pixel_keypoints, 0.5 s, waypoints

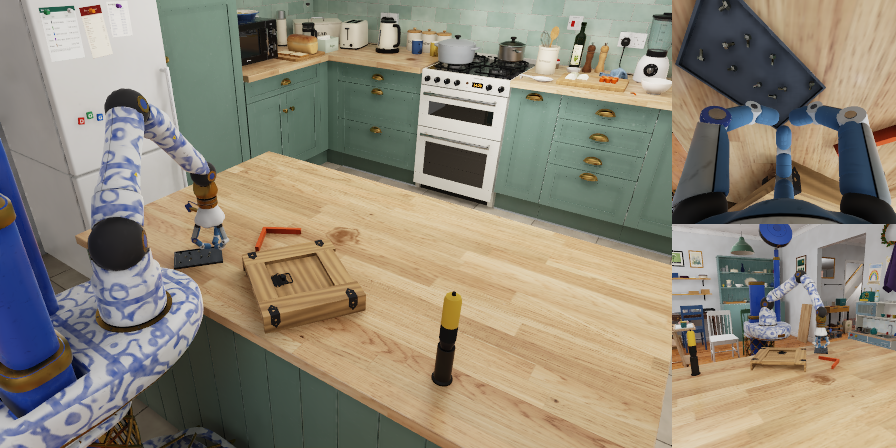R -385 73 1568, 0 87 49, 89 -22 39, 14, tips 0 -15 133, 13 8 132, -13 7 132. Base. Camera 868, 0 -87 -49

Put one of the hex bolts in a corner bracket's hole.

R366490521368543515380537517t500500500i500500500m499500500
